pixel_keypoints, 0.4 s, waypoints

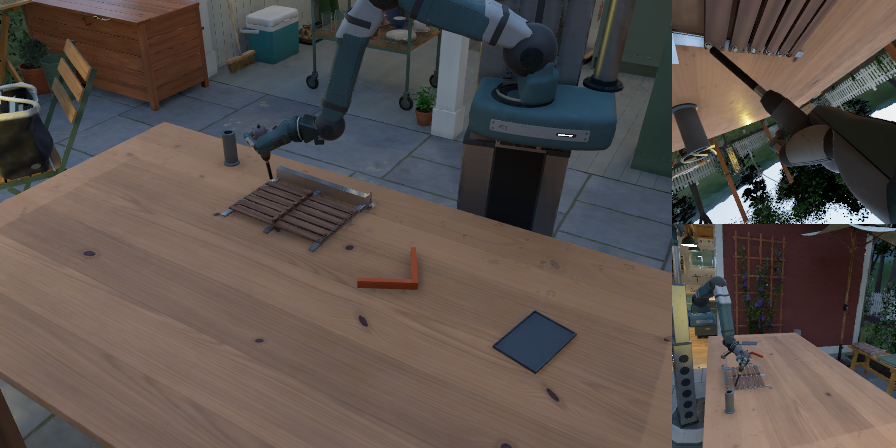R -232 -246 1645, -72 -44 54, -64 71 -28, 0, tips 35 63 103, 20 37 68, 6 35 70. Base. Camera 880, -1 -83 -55

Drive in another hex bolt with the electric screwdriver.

R440377502415351505409358505t500501499i501510491m501508485 B500500500
